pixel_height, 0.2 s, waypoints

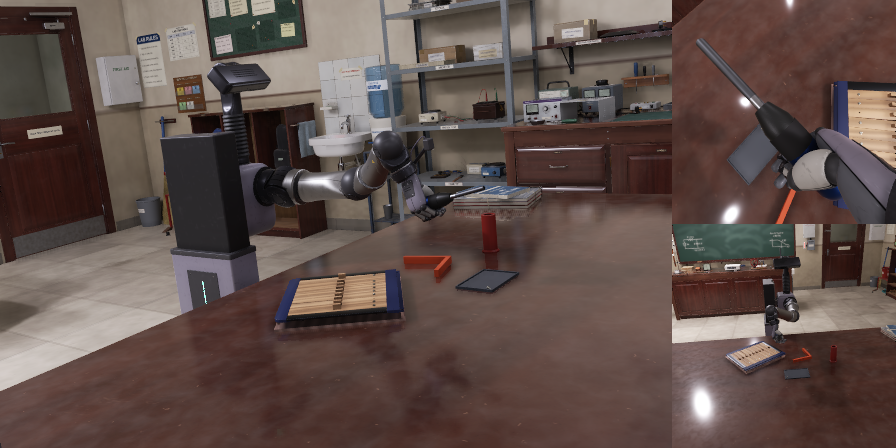R 215 340 1662, 74 56 38, -25 75 -61, 0, tips 12 50 97, 17 40 99, 4 30 99, -9 38 95. Base. Camera 526, -2 20 98, 99 11 0

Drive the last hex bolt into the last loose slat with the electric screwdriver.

R446215168520510489500t508511495i499498500m500498499r500500500 B500500500
